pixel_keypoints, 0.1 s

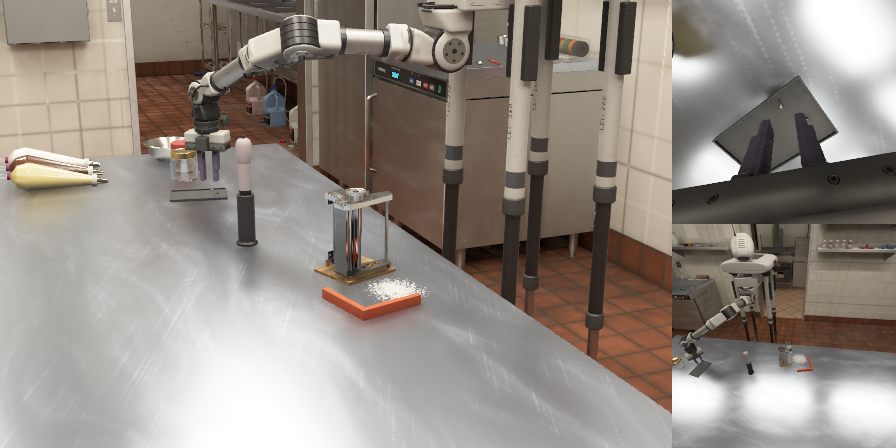R -334 -127 2407, 2 95 31, 97 6 -25, 25. Base. Camera 648, -1 -95 -30

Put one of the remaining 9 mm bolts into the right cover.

R371366501366431501382433501
